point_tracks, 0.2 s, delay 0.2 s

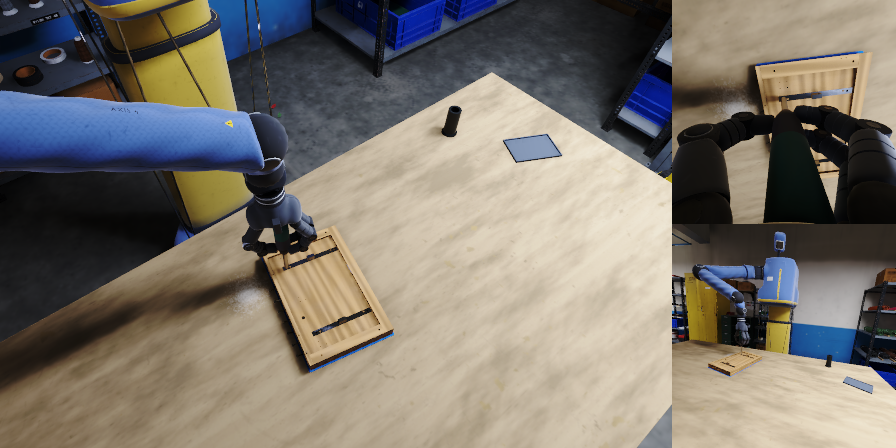R -120 56 1008, 4 61 79, 97 -22 12, 18, tips 0 -21 157, 15 20 158, -15 20 158. Base. Camera 954, 1 -60 -80
0: (273.8, 214.8, 0.912)
1: (273.3, 249.8, 1.005)
2: (290.0, 245.9, 1.010)
3: (0.000, -0.021, 0.157)
4: (0.015, 0.020, 0.158)
5: (-0.015, 0.020, 0.158)
base: (0.000, 0.000, 0.000)

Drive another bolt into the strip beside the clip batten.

0: (273.7, 215.8, 0.915)
1: (276.4, 250.1, 1.009)
2: (286.6, 247.7, 1.012)
3: (0.000, -0.007, 0.150)
4: (0.015, 0.008, 0.153)
5: (-0.015, 0.008, 0.152)
